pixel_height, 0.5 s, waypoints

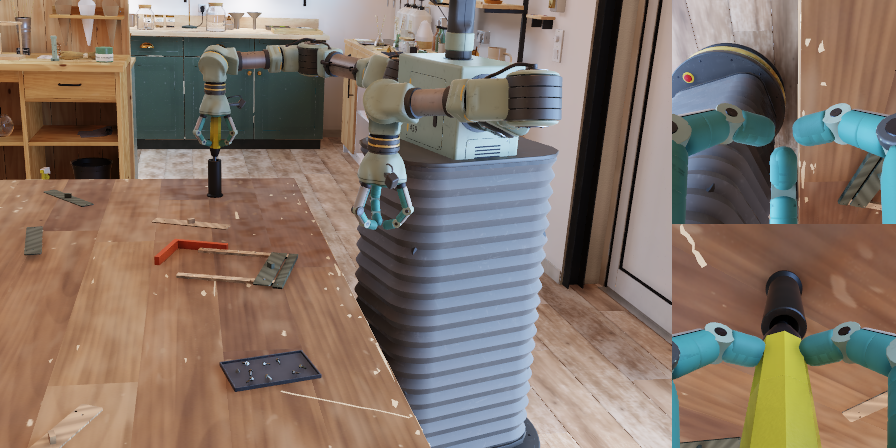R -330 494 2301, -1 100 0, 17 0 -99, 25, tips 0 -21 132, 18 9 132, -17 10 132. L 100 468 1487, 0 100 0, -79 0 -62, 14, tips 0 15 133, 13 -8 133, -13 -8 133. Base. Camera 644, 1 30 95, 100 -4 0

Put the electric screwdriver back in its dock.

R214148140500500500485t500510494i487491490m511492492 L378226176500500500500
